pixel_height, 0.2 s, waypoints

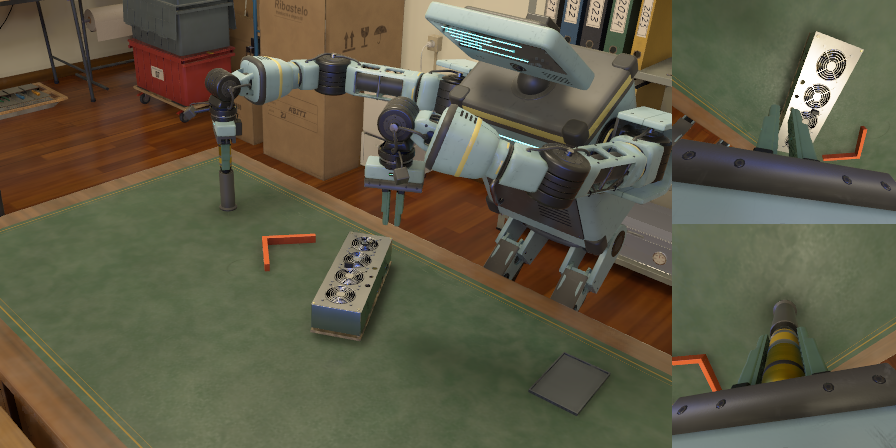R -275 784 1754, -3 100 -1, -25 0 97, 32. L 124 687 1278, -1 100 0, -98 -1 19, 12. Base. Camera 918, 1 48 88, 100 -2 0

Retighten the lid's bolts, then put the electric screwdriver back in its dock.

R224161135500500500468 L391217231
